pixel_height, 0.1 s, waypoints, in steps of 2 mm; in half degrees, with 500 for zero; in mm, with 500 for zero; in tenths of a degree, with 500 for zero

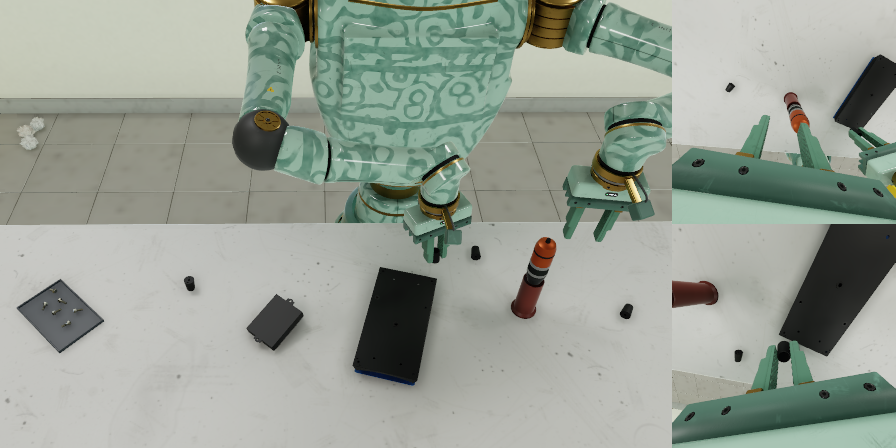R 191 892 780, 8 100 0, -92 7 -39, 18. L 413 764 716, -5 100 0, -100 -5 7, 40. Base. Camera 1772, 1 72 69, 100 -1 0

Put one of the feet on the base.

R435265419499485504482 L590233500501491495500 B499499500
